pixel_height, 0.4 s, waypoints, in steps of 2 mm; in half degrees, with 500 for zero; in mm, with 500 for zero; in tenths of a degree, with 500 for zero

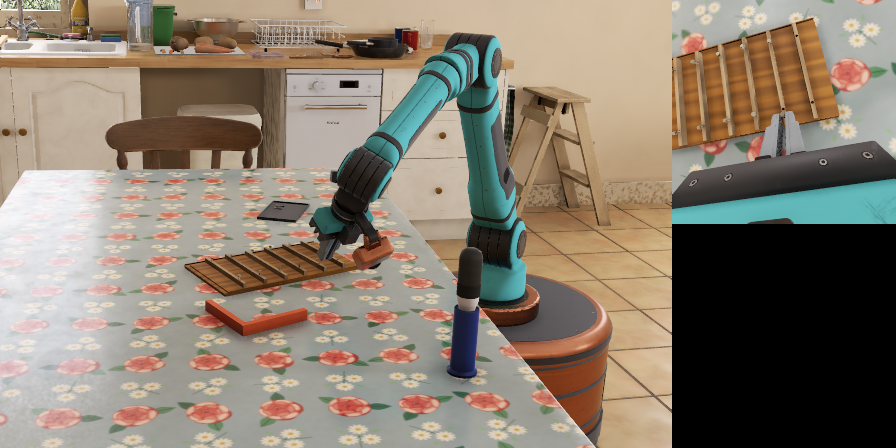R -1 588 1685, -30 84 45, 83 0 56, 6. Base. Camera 1395, 1 30 95, 100 -3 0

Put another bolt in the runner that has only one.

R322252402500500500498 B500500500
